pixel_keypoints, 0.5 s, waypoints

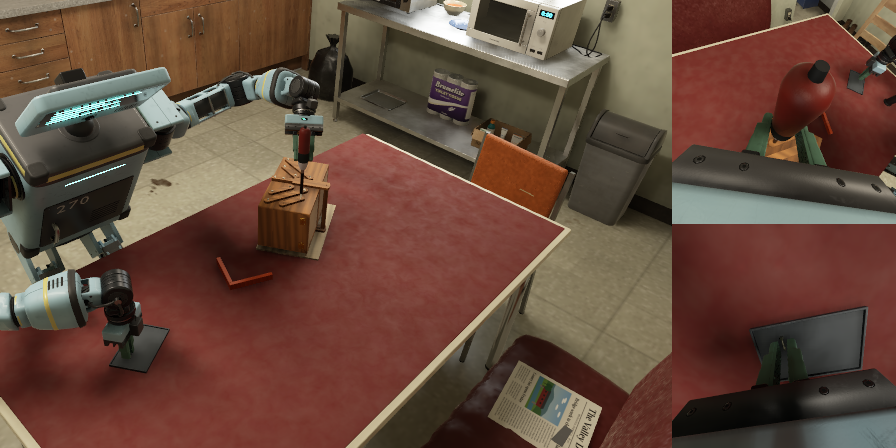R -519 317 1451, -8 81 58, 13 -57 81, 11. L -95 -196 1700, 0 98 -18, -99 -2 -11, 33. Base. Camera 1174, 8 -80 -59

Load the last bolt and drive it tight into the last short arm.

R286638501290697502295683502 L468341499460399499475399499 B500500500
